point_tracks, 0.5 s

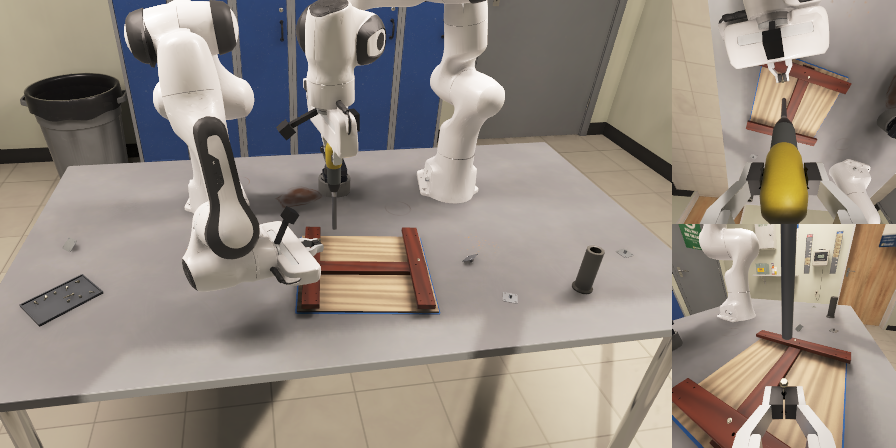R -45 48 1159, 88 -19 44, 47 49 -73, 2. L -7 -143 1052, 2 83 56, -32 -53 79, 34. Camera 1576, 2 -84 -55
0: (264.0, 256.4, 1.106)
1: (312.5, 242.1, 1.167)
2: (316.8, 247.2, 1.151)
10: (330.2, 94.6, 0.985)
11: (327.6, 146.5, 1.074)
12: (336.1, 157.7, 1.031)

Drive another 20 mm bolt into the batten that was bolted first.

0: (264.1, 256.4, 1.106)
1: (312.7, 242.3, 1.167)
2: (316.7, 247.0, 1.152)
10: (319.1, 96.8, 0.980)
11: (319.8, 152.3, 1.055)
12: (322.9, 156.5, 1.040)
